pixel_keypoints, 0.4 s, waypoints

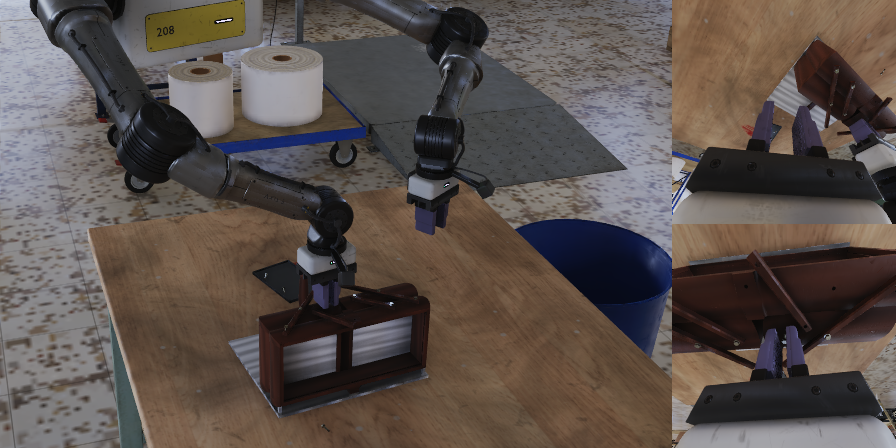R -18 132 1890, -2 88 47, -86 22 -46, 10. L 176 -3 1945, -2 88 47, -62 35 -70, 26. Base. Camera 1174, 2 -89 -46

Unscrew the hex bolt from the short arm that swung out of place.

R490520500496610493482604506 L598409500 B500500500
